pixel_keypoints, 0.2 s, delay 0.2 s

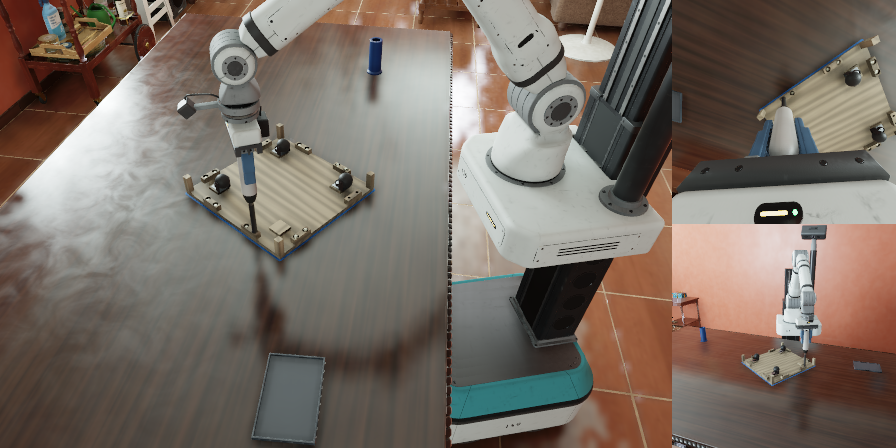R -165 -98 982, -1 74 68, -31 -65 70, 30. Base. Camera 776, 0 -73 -68

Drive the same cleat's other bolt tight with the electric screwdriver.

R404340503413428514411419493 B500500500
